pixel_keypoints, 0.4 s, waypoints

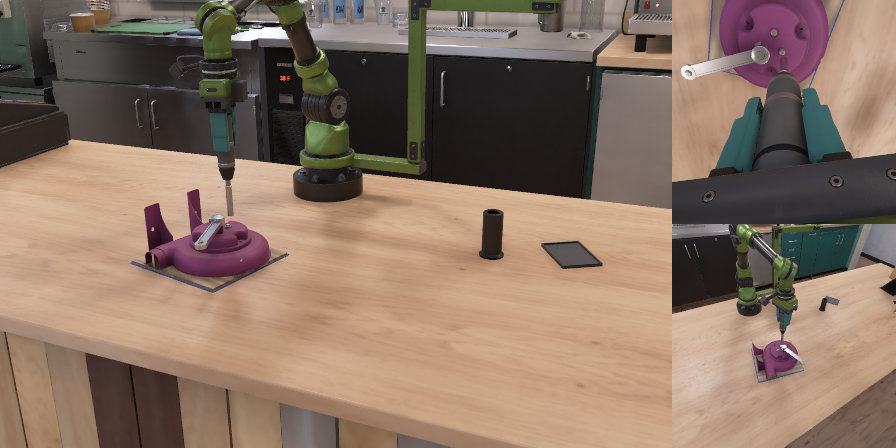R -207 -153 1481, 3 94 35, 19 -35 92, 33. Camera 614, -2 -93 -36

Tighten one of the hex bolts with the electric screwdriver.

R382287502386384512389380492
